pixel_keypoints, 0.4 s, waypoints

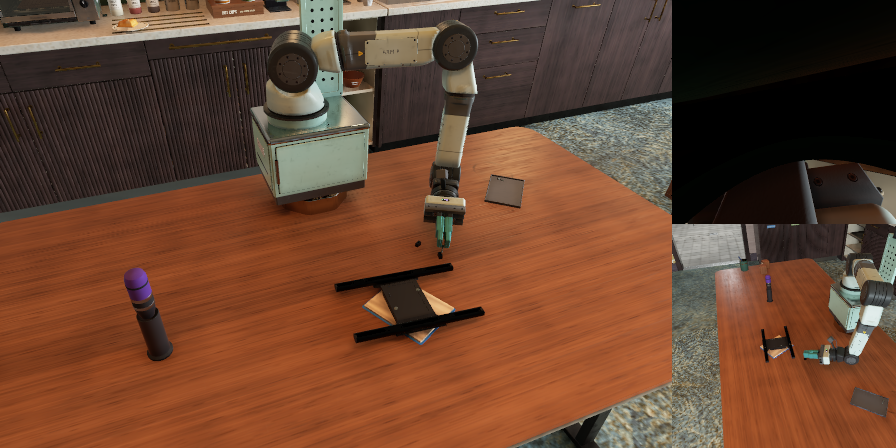R 250 38 1119, -16 73 -66, 99 9 -14, 6. Camera 1505, -1 -80 -59

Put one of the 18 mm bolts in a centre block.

R605470501600525501608525502
